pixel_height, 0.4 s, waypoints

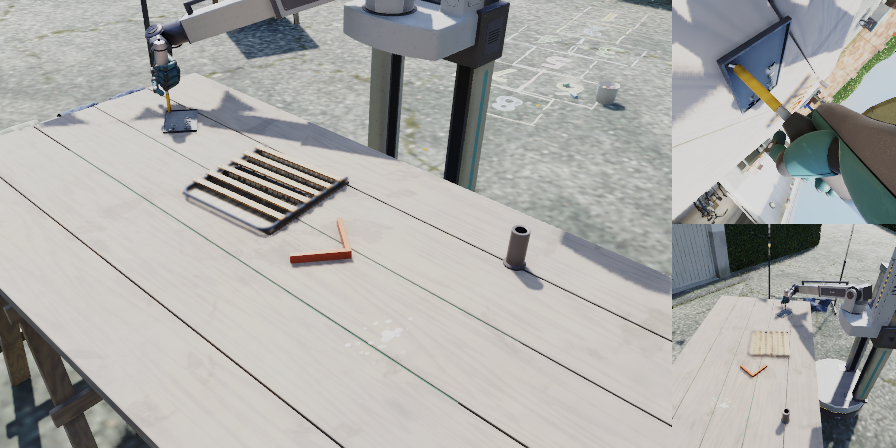R -516 744 1789, -37 14 -92, 91 26 -33, 0, tips 36 65 102, 19 32 74, 6 29 74, -9 26 69, -21 27 70. Base. Camera 853, 1 56 83, 100 -1 0

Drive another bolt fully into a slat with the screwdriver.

R157084121513495514500t498503498i500500492m500500499r500503484l503502477
